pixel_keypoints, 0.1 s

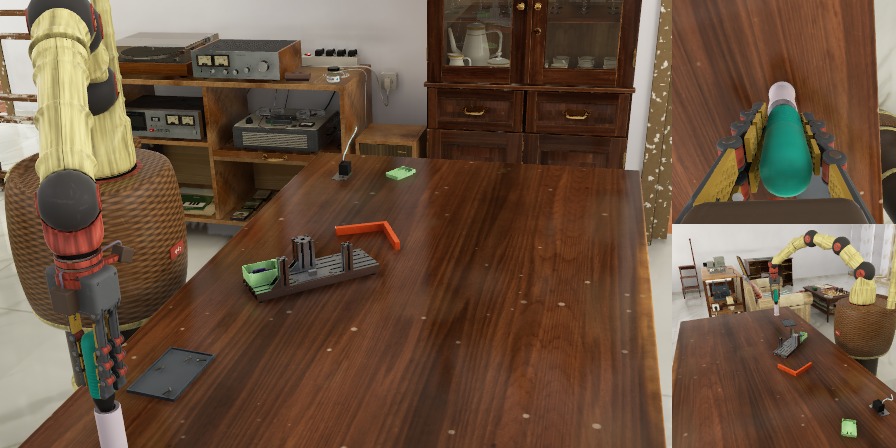R -348 223 1187, 3 92 40, -89 -16 44, 36. Base. Camera 809, -4 -92 -39

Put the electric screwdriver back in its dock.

R253619501269727507260722494
